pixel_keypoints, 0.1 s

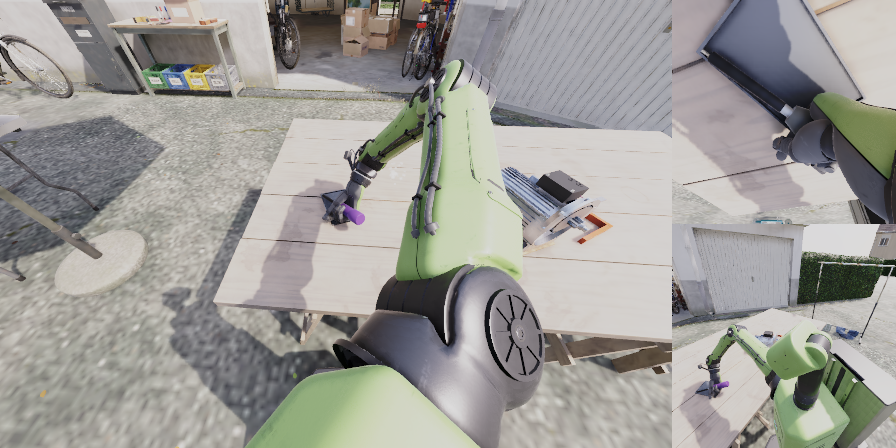R -32 -23 676, -81 54 -21, 27 68 69, 0, tips 27 62 118, 17 51 121, 6 38 71, -10 35 65. Base. Head -48 50. Camera 539, 0 -65 -76

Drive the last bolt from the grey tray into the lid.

R520457503488484504490491505t494519488i504481490m500501497r500502495 B500500500 E500500
